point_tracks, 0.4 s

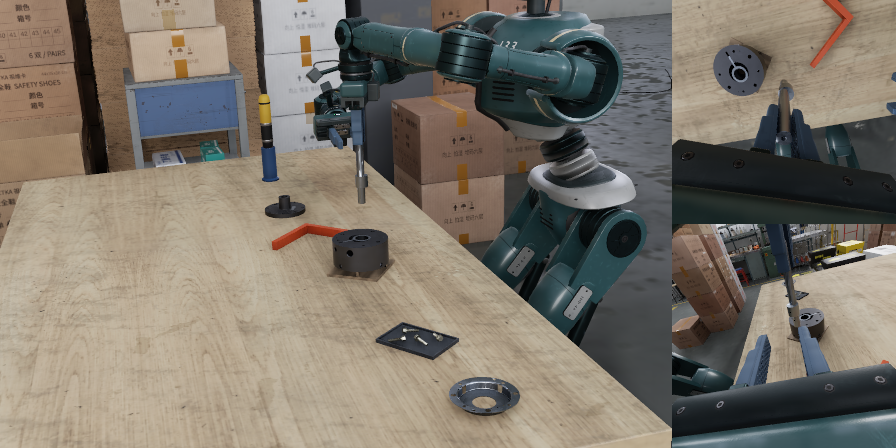R 30 -182 1941, 25 47 -85, -97 12 -22, 34. L 46 -176 1774, 5 94 33, 19 -33 93, 16. Base. Camera 660, -6 -94 -32
0: (335.1, 121.2, 2.043)
1: (360.2, 140.0, 1.947)
2: (336.6, 142.5, 1.935)
10: (355.1, 77.8, 1.735)
11: (359.2, 134.5, 1.790)
12: (356.4, 138.7, 1.757)
base: (0.000, 0.000, 0.000)

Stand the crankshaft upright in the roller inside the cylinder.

0: (326.8, 75.2, 2.062)
1: (350.3, 107.2, 1.992)
2: (327.2, 109.4, 1.980)
10: (353.4, 82.4, 1.687)
11: (359.1, 141.6, 1.734)
12: (353.4, 143.9, 1.719)
